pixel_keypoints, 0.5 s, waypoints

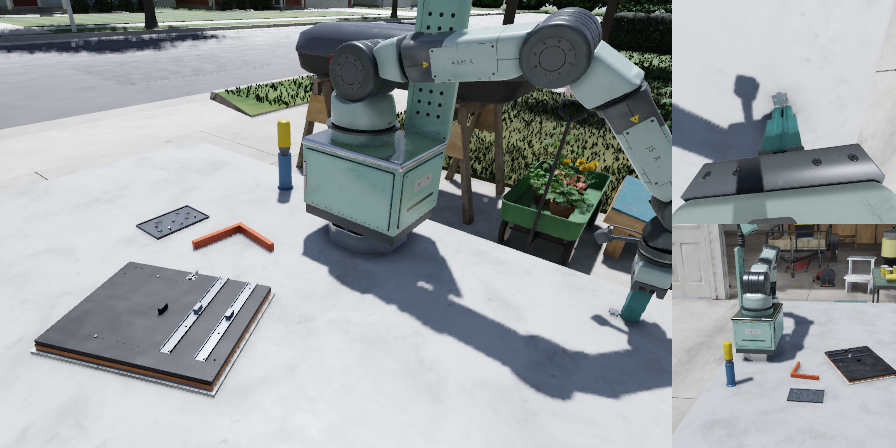R 555 167 796, -4 87 48, 55 -39 74, 2. Camera 527, 3 -88 -48

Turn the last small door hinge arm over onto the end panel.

R820540490795624494795617489
